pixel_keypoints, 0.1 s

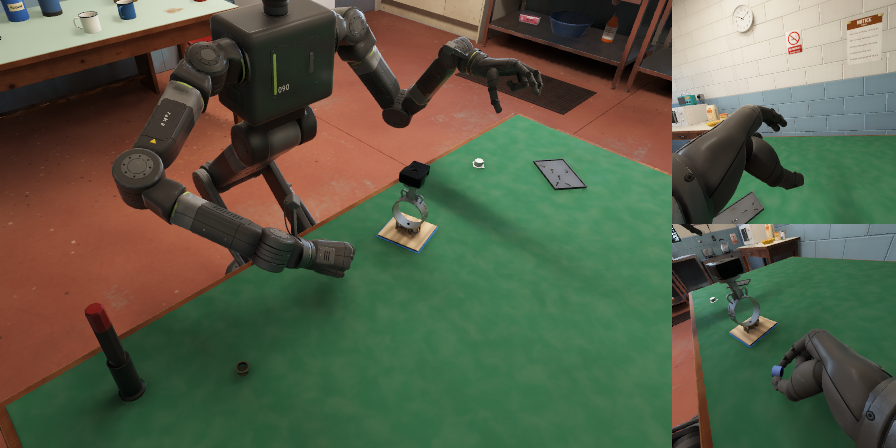R 10 64 1149, 14 8 99, 98 12 -15, 7, tips 16 31 124, 16 61 125, 7 45 64, -10 42 58, -21 41 52. L 444 -308 1224, 28 94 -19, -75 34 56, 80, tips 15 1 124, 24 -94 125, 6 -94 125, -10 -40 66, -21 -39 60. Base. Camera 835, 0 -77 -64

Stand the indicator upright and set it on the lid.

R497525495500535494508535495t500506499i501494499m500500500r500500500l501499501 L662248500t500500500i500500500m500500500r500500500l500500499 B500500500
